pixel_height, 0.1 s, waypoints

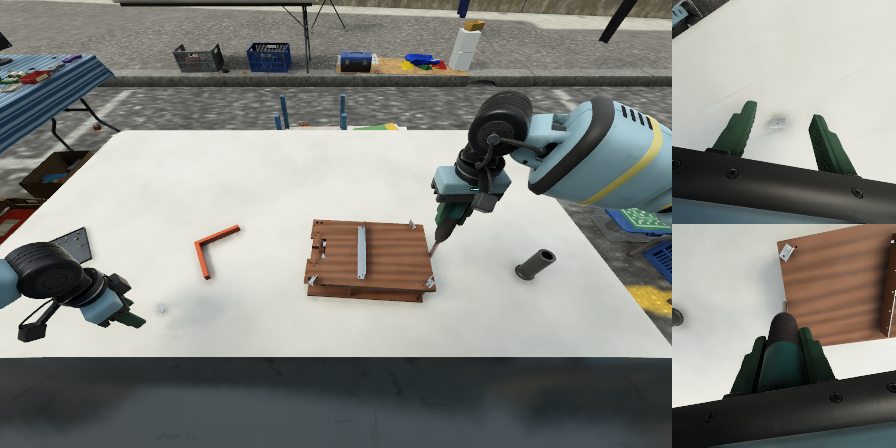R 239 388 320, 3 100 -1, -100 3 0, 32. L -465 553 180, 0 100 0, -77 0 64, 56. Base. Camera 611, 0 78 62, 100 0 0

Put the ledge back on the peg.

R441217225501500502468 L130312058500498499500 B500500500
